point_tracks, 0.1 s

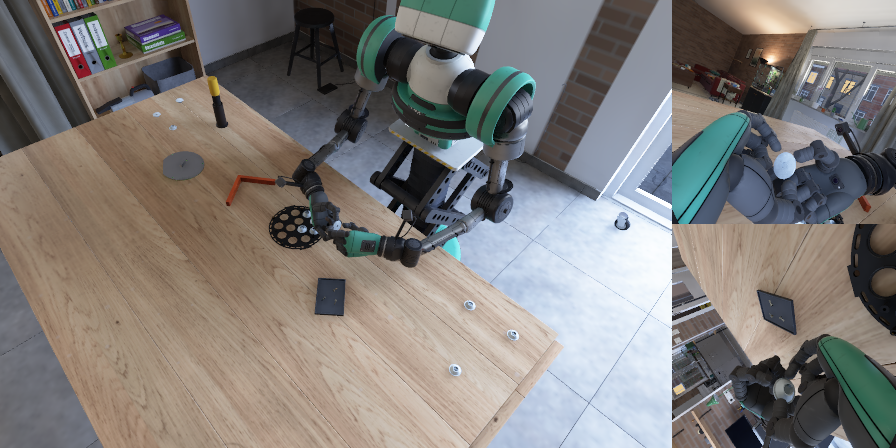R 6 7 1181, 66 33 -67, -13 94 32, 14, tips 17 27 107, 17 67 108, 6 45 64, -10 42 57, -22 41 52. L -2 4 1190, -66 -37 66, 73 -12 67, 23, tips 17 -20 106, 17 -73 107, 6 -44 72, -10 -39 62, -22 -40 57. Base. Camera 1774, 1 -66 -75
0: (310.2, 211.9, 1.262)
1: (338.0, 219.6, 1.176)
2: (336.3, 231.1, 1.187)
3: (0.017, 0.027, 0.107)
4: (0.017, 0.067, 0.108)
5: (0.006, 0.045, 0.064)
6: (-0.010, 0.042, 0.057)
7: (-0.022, 0.041, 0.052)
10: (364.6, 241.8, 1.112)
11: (340.0, 223.6, 1.205)
12: (328.7, 225.6, 1.176)
13: (0.017, -0.020, 0.106)
14: (0.017, -0.073, 0.107)
15: (0.006, -0.044, 0.072)
16: (-0.010, -0.039, 0.062)
17: (-0.022, -0.040, 0.057)
base: (0.000, 0.000, 0.000)

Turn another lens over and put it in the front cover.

0: (308.3, 211.0, 1.268)
1: (335.4, 221.0, 1.183)
2: (334.4, 227.7, 1.190)
3: (0.017, 0.031, 0.105)
4: (0.018, 0.063, 0.106)
5: (0.006, 0.045, 0.065)
6: (-0.010, 0.041, 0.057)
7: (-0.021, 0.041, 0.052)
10: (367.1, 243.2, 1.106)
11: (342.2, 224.9, 1.200)
12: (330.8, 226.9, 1.171)
13: (0.016, -0.020, 0.106)
15: (0.006, -0.044, 0.074)
16: (-0.010, -0.039, 0.064)
17: (-0.022, -0.040, 0.058)
